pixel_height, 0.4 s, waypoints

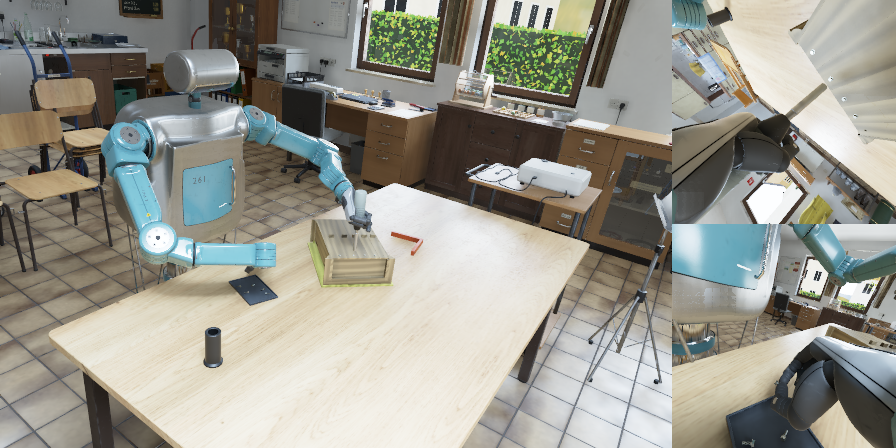R -198 792 1390, -41 85 33, 29 -22 93, 0, tips 18 39 107, 19 51 108, 7 44 66. L 187 614 1417, 94 28 -20, 29 -31 91, 0, tips 37 -65 102, 19 -34 72, 5 -34 71. Base. Camera 841, 4 40 91, 100 -10 0

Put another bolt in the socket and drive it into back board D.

R247261069511520516500t500503499i501497497m500500500 L376223227501499501500t497496498i503491482m502492483 B500499500
